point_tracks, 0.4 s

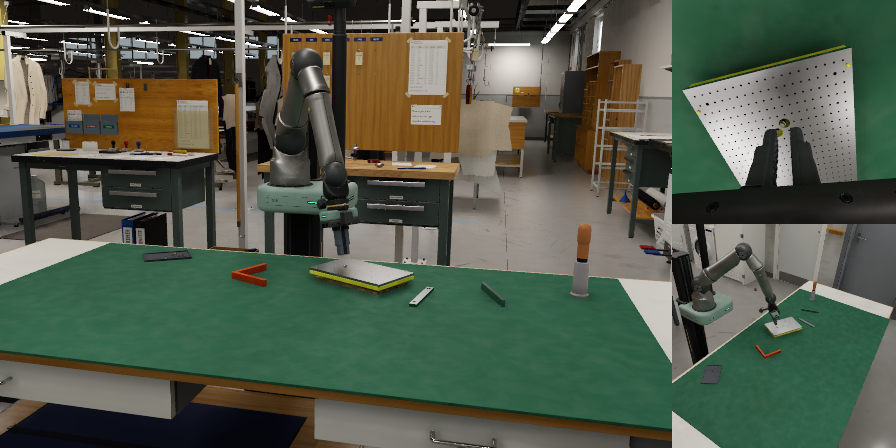R 21 78 1941, 12 99 3, 77 -11 62, 11. Base. Camera 532, 1 -98 -20
0: (337.4, 209.0, 1.938)
1: (338.2, 250.5, 1.932)
2: (346.3, 249.0, 1.951)
base: (0.000, 0.000, 0.000)

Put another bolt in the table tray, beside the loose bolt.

0: (329.8, 207.1, 1.950)
1: (331.2, 248.2, 1.942)
2: (340.1, 246.7, 1.958)
